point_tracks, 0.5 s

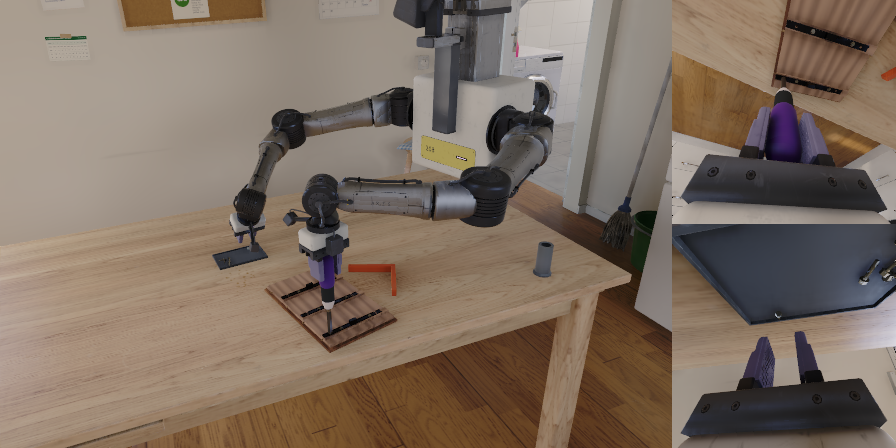R -282 34 1622, -24 54 81, -87 24 -42, 28. L -22 99 1127, 4 90 43, 79 -29 53, 34. Base. Camera 763, -4 -90 -43
0: (248.2, 212.4, 1.525)
1: (251.3, 231.9, 1.632)
2: (236.7, 235.8, 1.612)
10: (321.8, 218.4, 1.076)
11: (334.7, 264.6, 1.142)
12: (314.6, 273.1, 1.113)
base: (0.000, 0.000, 0.000)

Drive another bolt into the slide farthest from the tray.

0: (248.4, 213.3, 1.526)
1: (248.6, 233.4, 1.629)
2: (239.8, 235.8, 1.617)
10: (322.2, 220.7, 1.078)
11: (329.0, 269.2, 1.135)
12: (321.0, 272.5, 1.124)
